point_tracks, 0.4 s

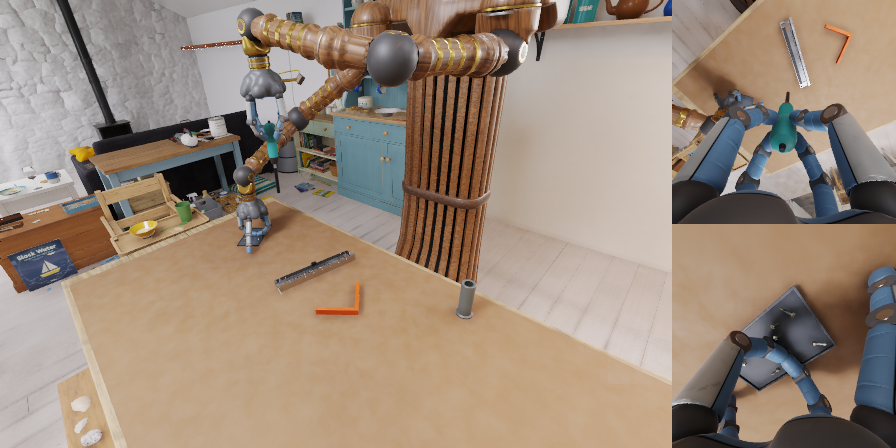R -349 52 1461, 8 87 49, 100 -6 -6, 0, tips 0 -8 163, 136 0 166, 0 8 163, -136 0 166. L -200 -278 1003, 7 87 49, 82 23 -52, 29, tips 0 24 178, 24 0 179, 0 -24 178, -25 0 177. Base. Camera 737, -7 -87 -49
0: (251.1, 210.8, 1.402)
1: (254.4, 234.8, 1.461)
2: (258.8, 234.6, 1.460)
3: (0.000, -0.008, 0.163)
4: (0.136, 0.000, 0.166)
5: (0.000, 0.008, 0.163)
6: (-0.136, 0.000, 0.166)
10: (262.8, 90.4, 0.944)
11: (275.6, 133.0, 0.990)
12: (264.1, 131.6, 1.016)
13: (0.000, 0.024, 0.178)
14: (0.024, 0.000, 0.179)
15: (0.000, -0.024, 0.178)
16: (-0.025, 0.000, 0.177)
base: (0.000, 0.000, 0.000)

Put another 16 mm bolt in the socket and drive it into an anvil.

0: (251.1, 210.1, 1.401)
1: (254.4, 234.2, 1.460)
2: (258.8, 233.9, 1.459)
3: (0.000, -0.005, 0.161)
4: (0.127, 0.000, 0.171)
5: (0.000, 0.004, 0.160)
6: (-0.127, 0.000, 0.171)
10: (262.8, 90.1, 0.943)
11: (273.7, 132.5, 0.994)
12: (265.7, 131.5, 1.011)
13: (0.001, -0.007, 0.159)
14: (-0.015, -0.001, 0.151)
15: (0.000, 0.020, 0.145)
16: (0.018, -0.001, 0.145)
